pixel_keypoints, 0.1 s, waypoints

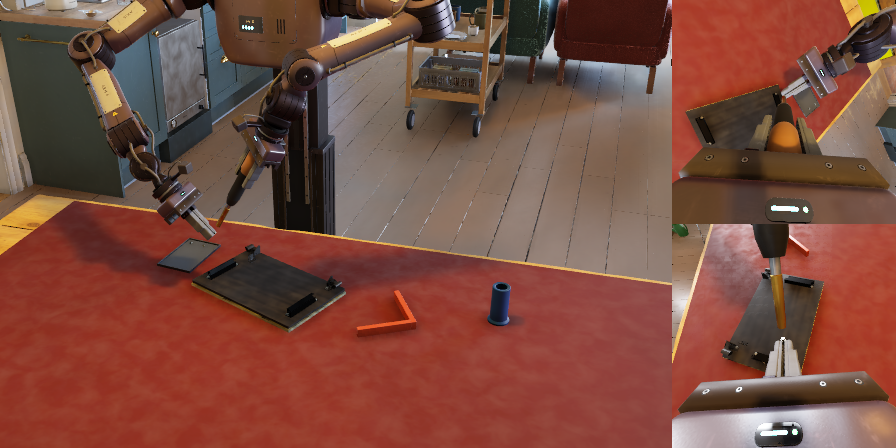R -295 21 1849, 67 73 14, -30 44 -85, 2. L -201 -104 1749, -47 70 53, -42 -71 57, 34. Base. Camera 1007, -1 -89 -46

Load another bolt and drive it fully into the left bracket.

R337455500374510498371514501 L429370502405427496409436507 B500500500
